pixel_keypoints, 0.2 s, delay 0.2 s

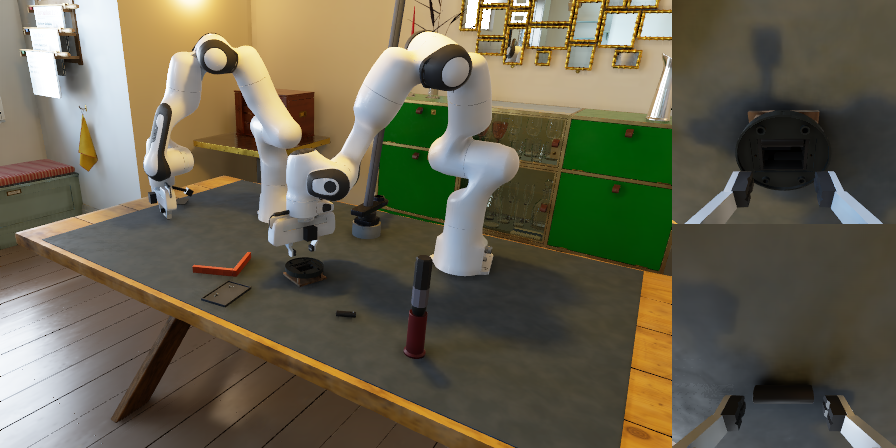R -637 -44 1804, -2 94 35, 55 30 -78, 65. L -95 72 1369, -3 93 35, 82 -18 55, 51. Camera 633, 3 -94 -35

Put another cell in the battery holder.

R327435500328477497332485503 L466477500476532500455540500
